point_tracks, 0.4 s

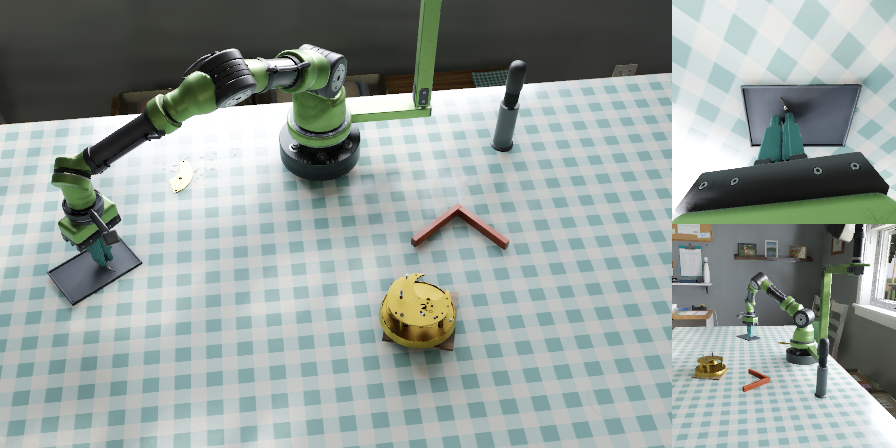R -436 59 1517, 1 65 76, -63 60 -50, 6. Camera 1974, 0 -65 -76
0: (85.7, 212.2, 1.425)
1: (106.5, 250.2, 1.523)
2: (95.7, 258.8, 1.510)

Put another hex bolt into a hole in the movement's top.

0: (75.1, 216.8, 1.417)
1: (95.7, 256.2, 1.512)
2: (86.7, 262.5, 1.503)
